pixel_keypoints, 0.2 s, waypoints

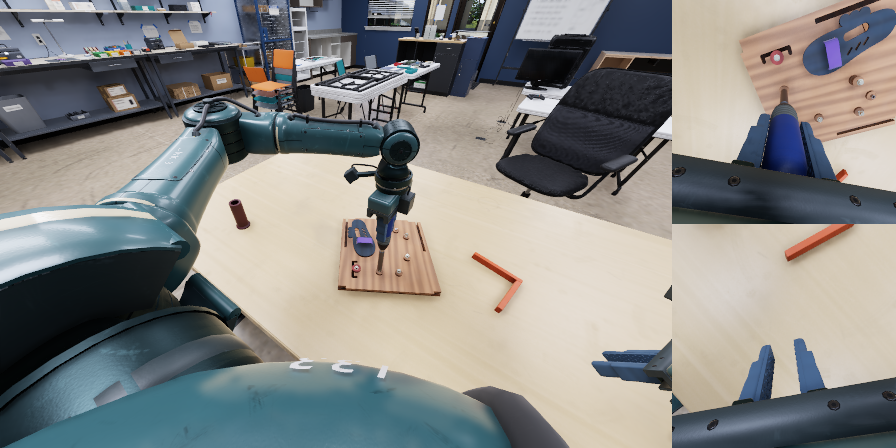R 446 226 363, -15 47 87, 90 -29 31, 24. L 114 16 520, 4 74 67, 58 -57 59, 32. Base. Head 35 43. Camera 549, 0 -73 -68

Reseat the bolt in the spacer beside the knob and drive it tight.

R879717499 L554445503550507485546514522 B500500500 E499500
